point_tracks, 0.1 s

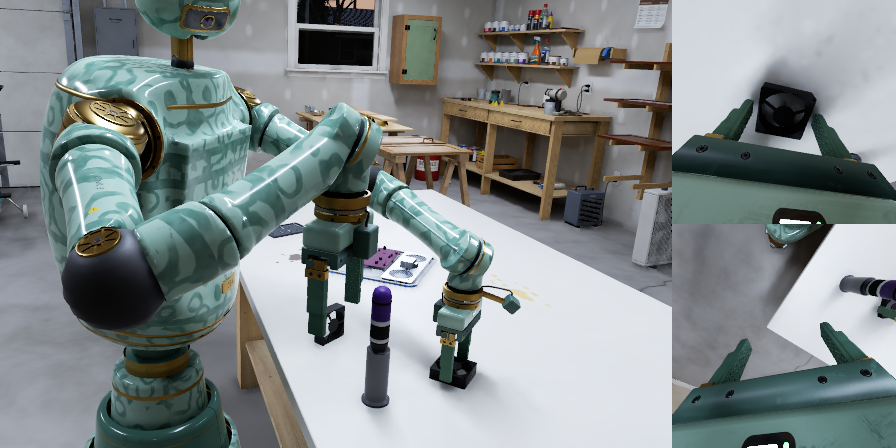R 0 106 719, -4 96 28, 42 -24 88, 96. L 217 255 1042, -4 96 28, -51 22 -83, 82. Base. Camera 557, 4 -96 -28
0: (339.4, 215.7, 0.685)
1: (314.5, 325.5, 0.668)
2: (353.0, 291.3, 0.770)
10: (460.4, 301.9, 1.008)
11: (444.0, 374.8, 0.999)
12: (462.7, 350.8, 1.085)
base: (0.000, 0.000, 0.000)

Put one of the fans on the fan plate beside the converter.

0: (339.3, 215.7, 0.685)
1: (314.4, 325.5, 0.668)
2: (352.9, 291.3, 0.770)
10: (459.7, 303.7, 1.010)
11: (443.6, 376.5, 1.001)
12: (462.2, 352.4, 1.086)
